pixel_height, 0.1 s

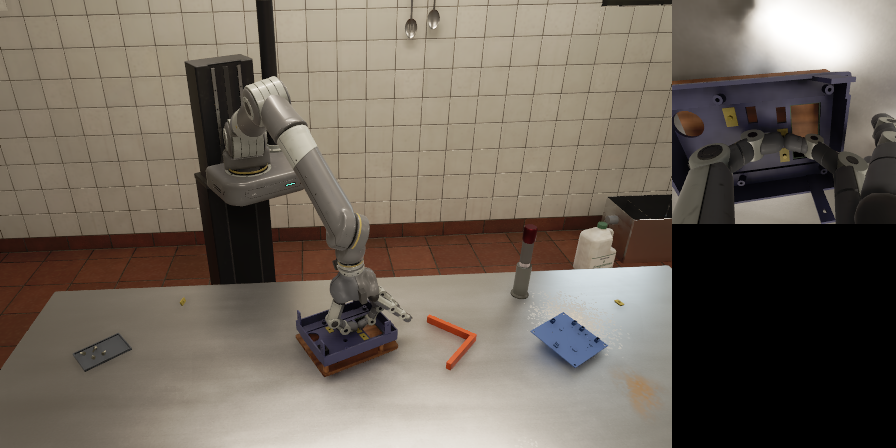R 40 849 1057, 9 100 4, 93 -10 35, 0, tips 0 -13 158, 30 115 164, 0 9 160, -30 120 161. Base. Camera 883, -1 47 88, 100 2 0

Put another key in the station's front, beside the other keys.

R357327033t500501499i500500500m500499500r500500500 B500500500
